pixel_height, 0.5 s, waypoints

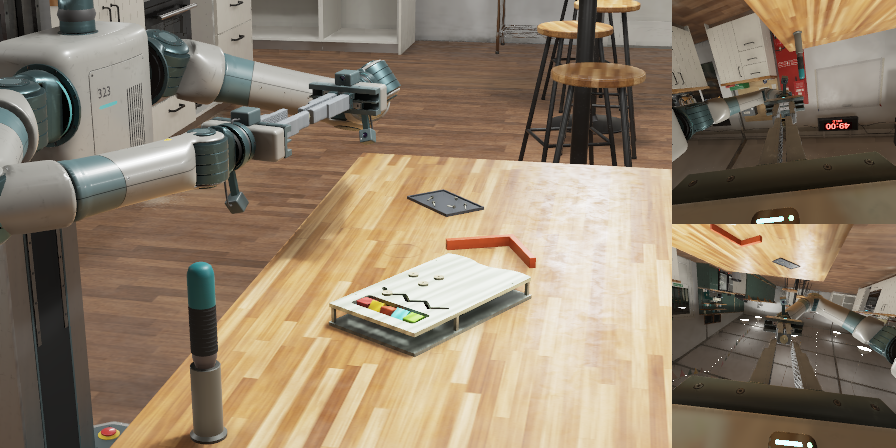R -74 408 1735, 45 0 89, -89 0 45, 28. L -48 413 1785, -46 1 -89, 89 0 -46, 7. Base. Camera 720, 0 32 95, 100 1 0

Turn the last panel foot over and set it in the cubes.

R293118310500500500500 L305114308499499501493 B500500500
